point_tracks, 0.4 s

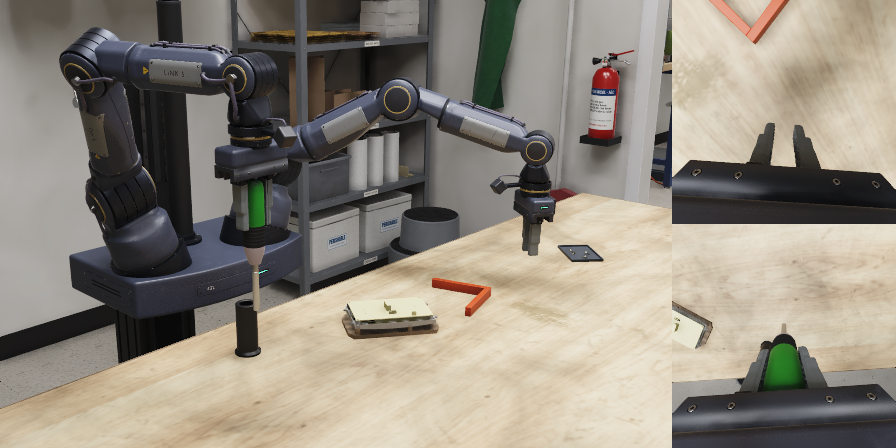R -130 -7 1291, 0 96 29, -69 21 -70, 35. L 427 52 1801, -1 96 28, -16 -28 95, 23. Base. Camera 644, 0 -96 -28
0: (250.3, 143.4, 1.257)
1: (265.7, 214.9, 1.310)
2: (239.2, 222.1, 1.272)
10: (533.2, 193.8, 1.767)
11: (525.5, 243.8, 1.821)
12: (533.0, 249.8, 1.781)
base: (0.000, 0.000, 0.000)

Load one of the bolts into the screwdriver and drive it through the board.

0: (249.1, 143.1, 1.255)
1: (256.4, 217.0, 1.296)
2: (246.7, 219.6, 1.283)
10: (532.8, 193.5, 1.766)
11: (526.2, 244.5, 1.813)
12: (531.3, 248.5, 1.786)
base: (0.000, 0.007, 0.000)
